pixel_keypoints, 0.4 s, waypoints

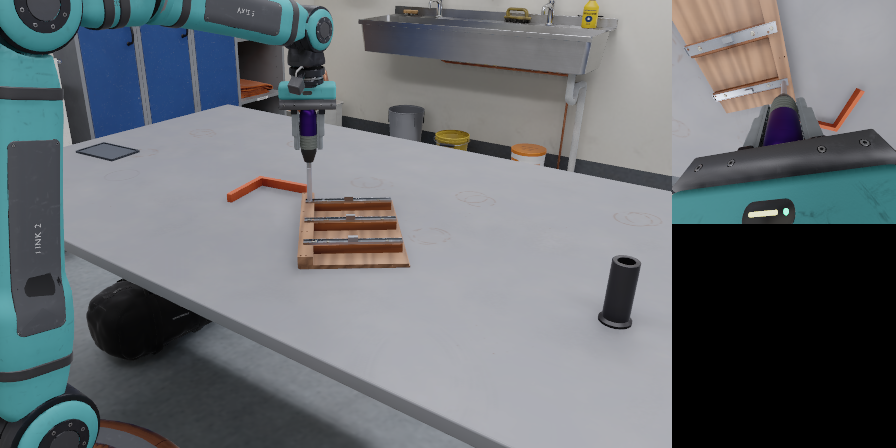R -56 -164 1287, 0 92 40, -100 1 -2, 35. Base. Camera 526, -1 -91 -41

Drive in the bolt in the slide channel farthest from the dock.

R470294502476383502466383503
